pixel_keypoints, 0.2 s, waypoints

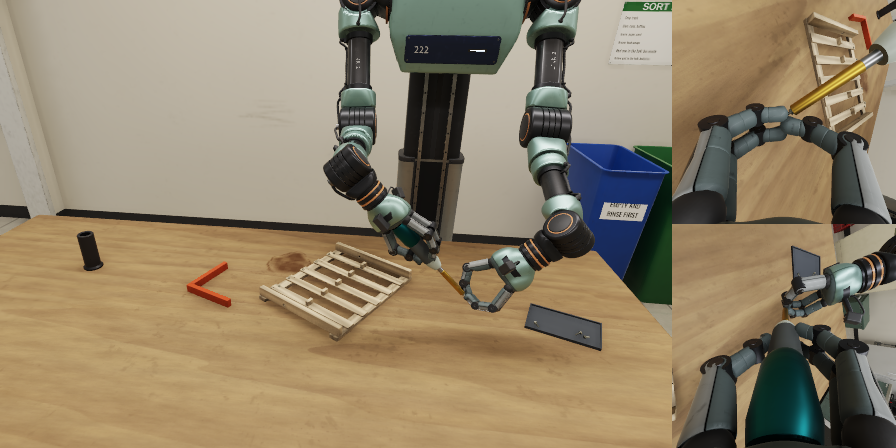R 178 61 863, 67 72 20, 64 -42 -64, 21, tips 0 -20 145, 12 20 146, -12 17 146. L 271 155 898, -72 58 38, -43 -80 41, 0, tips 0 5 128, 12 -5 130, -12 -4 130. Base. Camera 605, 1 -90 -43

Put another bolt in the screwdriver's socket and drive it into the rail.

R549479500582546494592540505t500523490i500480493m500485494 L677561499t500498499i500501499m500502499 B500500500
